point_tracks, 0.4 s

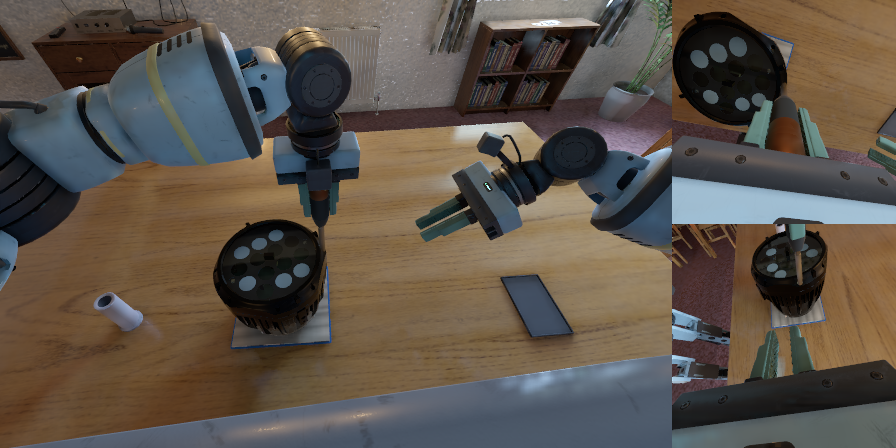R 150 7 472, -80 47 38, -13 -75 65, 16. L -26 -28 465, 0 65 76, 99 -9 8, 30. Base. Camera 630, 0 -66 -75
0: (499.7, 190.2, 0.426)
1: (429.4, 235.7, 0.460)
2: (422.1, 219.2, 0.483)
10: (314.8, 142.5, 0.374)
11: (334.1, 204.6, 0.467)
12: (303.3, 207.3, 0.463)
base: (0.000, 0.000, 0.000)

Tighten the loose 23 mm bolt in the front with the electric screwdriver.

0: (499.6, 190.1, 0.427)
1: (429.3, 235.4, 0.461)
2: (422.0, 218.9, 0.484)
10: (315.3, 147.0, 0.380)
11: (325.2, 208.3, 0.472)
12: (312.5, 209.4, 0.470)
